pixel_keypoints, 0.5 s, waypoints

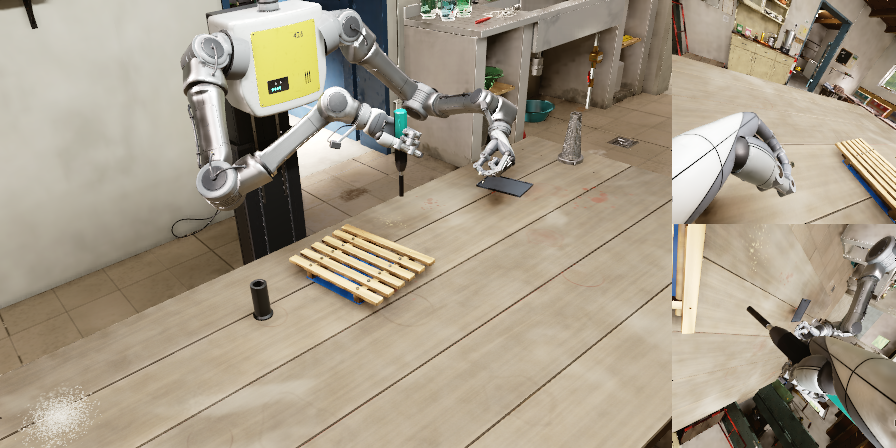R 200 -174 1434, 77 47 -43, 48 1 88, 0, tips 25 83 120, 25 77 90, 6 49 77, -12 46 76. L 413 -141 1689, -66 75 -5, -57 -46 68, 0, tips 19 -44 122, 20 -57 123, 7 -49 68, -11 -47 60. Base. Camera 876, -7 -86 -50

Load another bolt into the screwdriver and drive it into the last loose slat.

R567335489604366483607367483t503513489i500497497m500500496r500501497 L673400476637426463643434458t501491495i501505498m500500500r500500500 B500500500
